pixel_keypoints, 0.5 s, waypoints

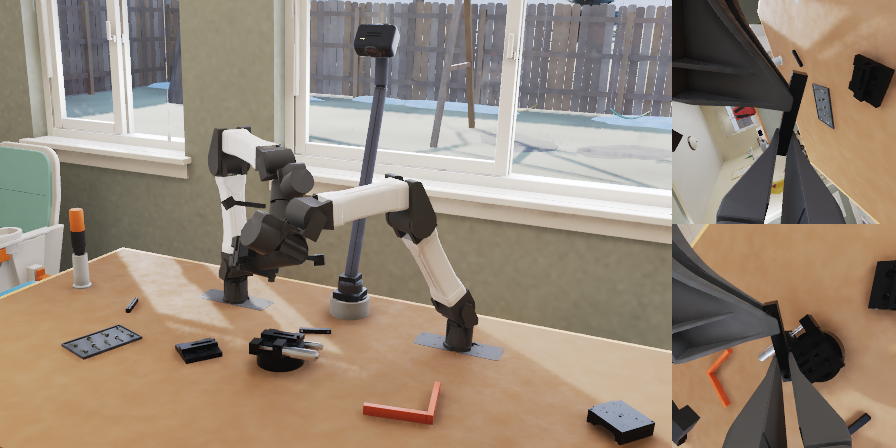R -155 82 1508, -5 95 -31, -70 19 69, 10. L -175 84 1475, -70 14 70, -8 96 -27, 10. Camera 728, 2 -96 -28

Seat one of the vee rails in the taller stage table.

R430476500429556502422558498 L452550500413575499416544501
